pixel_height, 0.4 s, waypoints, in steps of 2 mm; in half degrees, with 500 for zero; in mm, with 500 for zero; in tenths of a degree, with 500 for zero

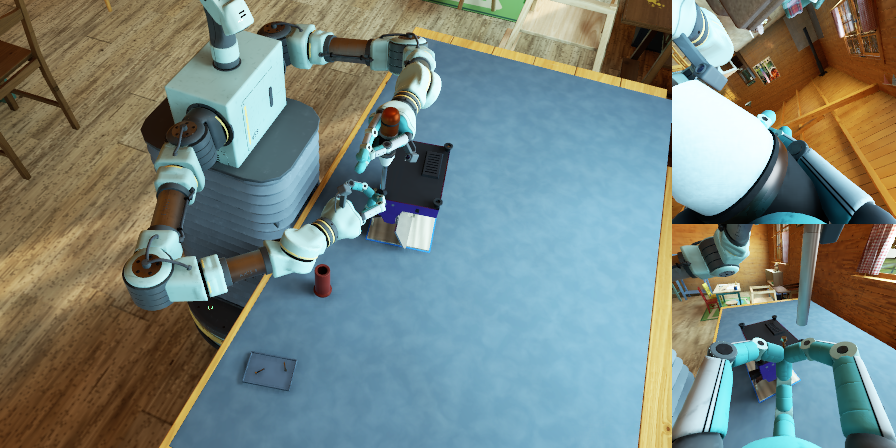R 96 941 813, 69 12 72, 59 50 -64, 0, tips 0 -8 131, 7 4 131, -6 4 131. L 69 755 737, -46 2 -89, 89 -1 -46, 21, tips 0 -21 140, 13 -13 155, -15 -8 155. Base. Camera 2034, 1 79 61, 100 -1 0

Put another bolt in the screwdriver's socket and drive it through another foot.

R380198546500500500500t500501499i497498498m503498498 L368159640501500499506t504485489i499508499m499508499 B500500500
